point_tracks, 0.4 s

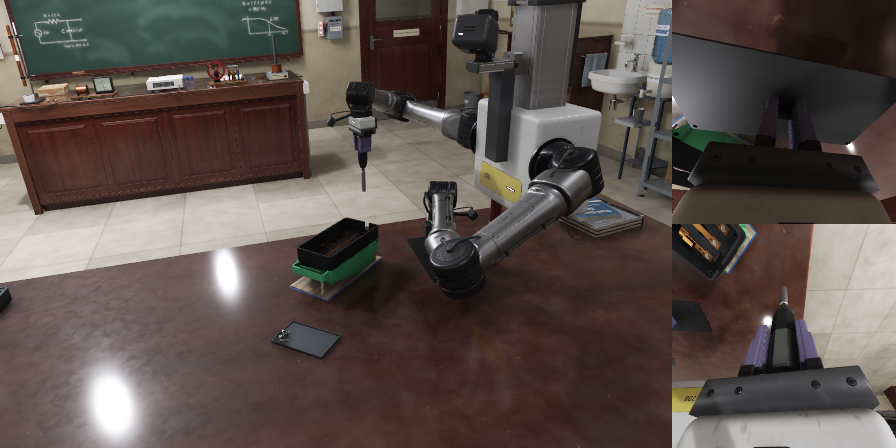R 87 -252 1668, 6 91 41, -38 -36 85, 29. L 292 77 1436, 5 90 44, 17 43 -89, 17. Base. Camera 779, -6 -91 -41
0: (360.3, 109.3, 1.618)
1: (364.9, 147.8, 1.647)
2: (358.4, 144.3, 1.689)
10: (440.5, 211.7, 1.383)
11: (441.0, 253.5, 1.419)
12: (436.3, 247.2, 1.452)
base: (0.000, 0.000, 0.000)

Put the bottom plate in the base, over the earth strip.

0: (360.3, 108.9, 1.619)
1: (362.9, 146.3, 1.660)
2: (360.3, 144.9, 1.677)
10: (440.5, 211.4, 1.384)
11: (439.8, 251.6, 1.428)
12: (437.3, 248.2, 1.446)
base: (0.000, 0.000, -0.172)
